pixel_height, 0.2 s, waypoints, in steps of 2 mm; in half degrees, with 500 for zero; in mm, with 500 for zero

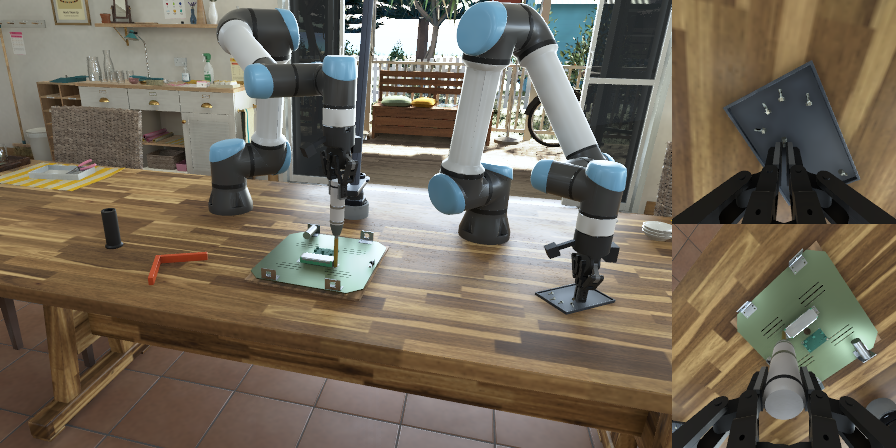R 8 352 1137, -1 100 -2, -53 1 85, 35. L 565 550 996, 0 100 0, 9 0 100, 5. Camera 1338, 0 37 93, 100 -1 0

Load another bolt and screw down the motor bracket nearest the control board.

R336187493501500500488 L580291394500500500496
